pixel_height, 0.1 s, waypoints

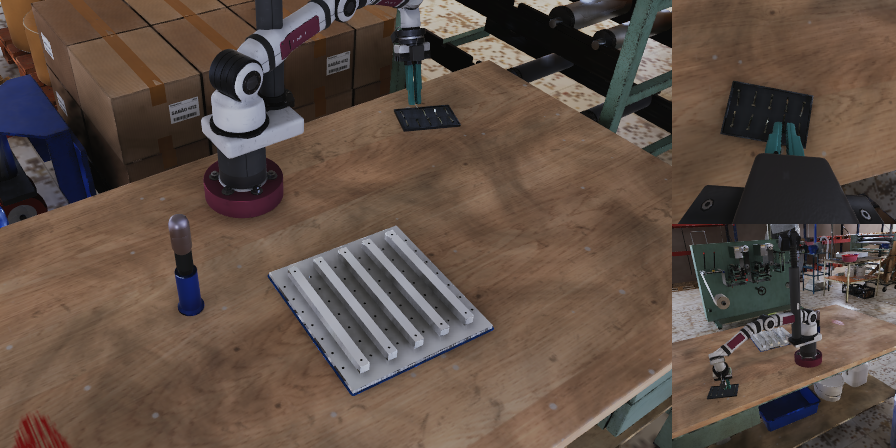R 225 922 1557, 11 91 -39, -96 -1 -29, 6. Camera 968, 2 65 76, 100 -3 0

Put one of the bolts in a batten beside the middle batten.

R418105061492499514494
